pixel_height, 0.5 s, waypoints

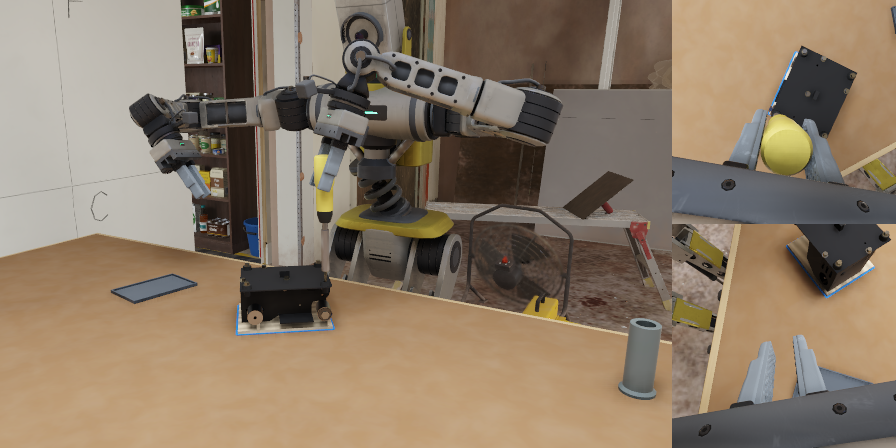R -287 219 1213, 56 79 -24, -25 -11 -96, 20. L -25 156 958, -33 94 -11, -34 0 94, 34. Base. Camera 418, 0 23 97, 100 0 0

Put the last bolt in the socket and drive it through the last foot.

R200191199 L320183259500500500490 B500500500
